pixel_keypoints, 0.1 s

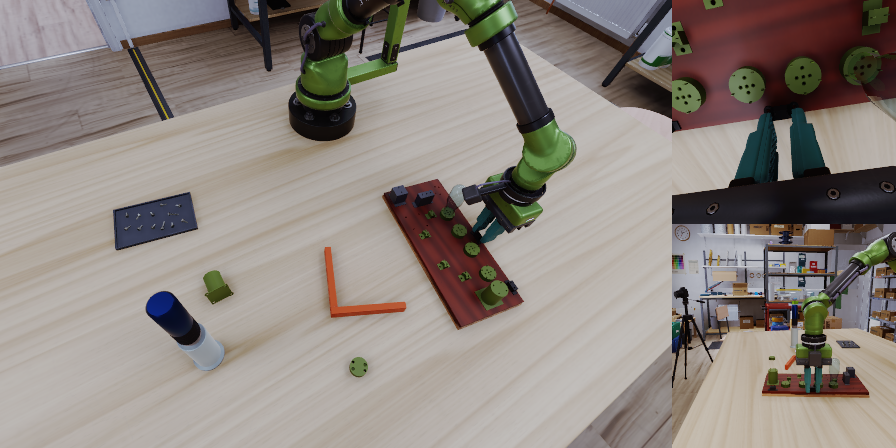R 297 14 685, -7 56 83, -37 -78 50, 17. Camera 588, 7 -56 -83

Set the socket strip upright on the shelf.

R677453503654526497640495507
